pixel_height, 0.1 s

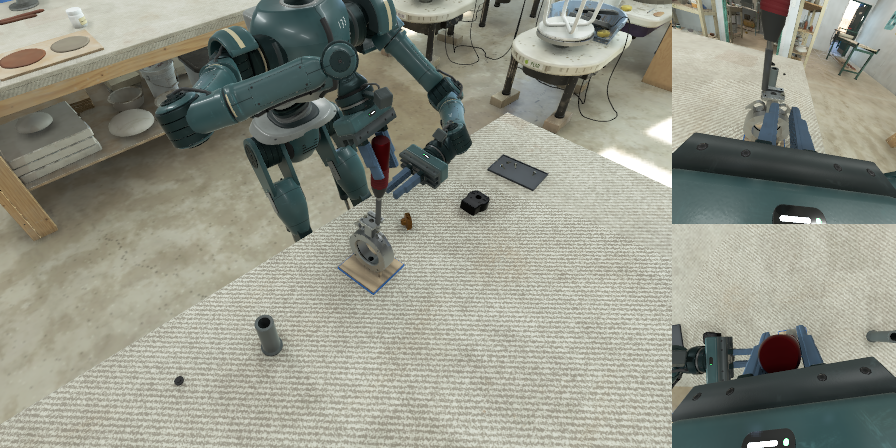R 66 500 615, 37 87 -33, -66 0 -75, 35. L 100 641 704, -76 20 -61, -62 0 78, 16. Base. Camera 836, -4 73 69, 100 5 0

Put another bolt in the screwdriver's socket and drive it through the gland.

R384168330500500500466 L393189194 B500500500
